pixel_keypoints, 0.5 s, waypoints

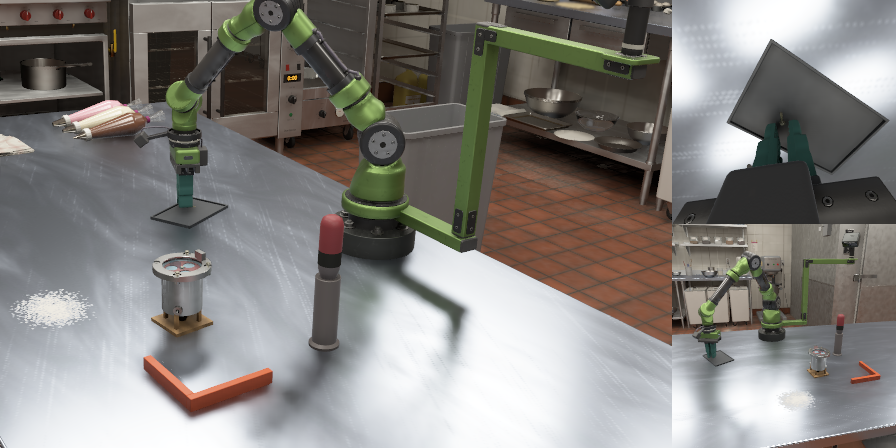R -320 -51 1841, -6 93 36, 31 36 -88, 12. Camera 657, 6 -93 -36

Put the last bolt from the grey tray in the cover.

R349387502348466499350470505
